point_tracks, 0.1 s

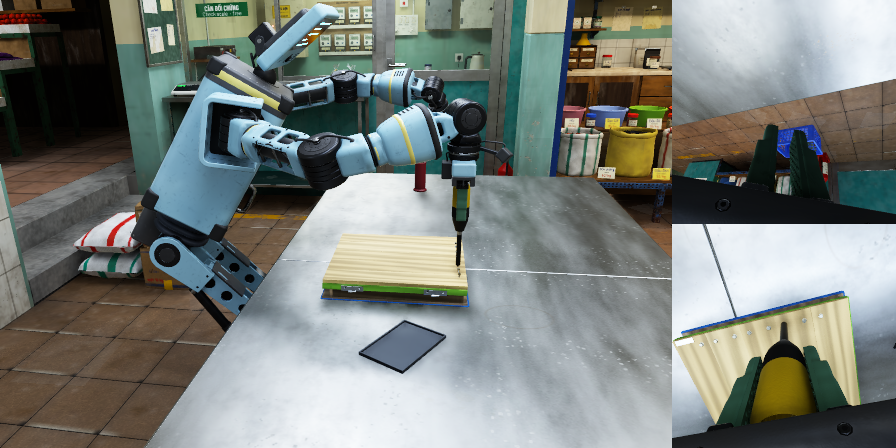R 274 -26 1206, 3 94 33, -18 33 -92, 37. L 413 -318 2005, 40 67 63, -69 -23 68, 13. Base. Camera 563, -3 -94 -34
0: (462.6, 157.3, 1.166)
1: (459.6, 207.0, 1.233)
2: (460.2, 215.2, 1.180)
10: (439.0, 109.4, 1.930)
11: (444.4, 135.1, 2.017)
12: (452.0, 136.2, 1.994)
base: (0.000, 0.000, 0.000)

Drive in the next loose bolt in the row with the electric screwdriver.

0: (462.7, 160.4, 1.168)
1: (459.7, 212.5, 1.218)
2: (460.0, 215.4, 1.199)
10: (439.2, 109.5, 1.930)
11: (444.6, 135.2, 2.016)
12: (452.2, 136.3, 1.994)
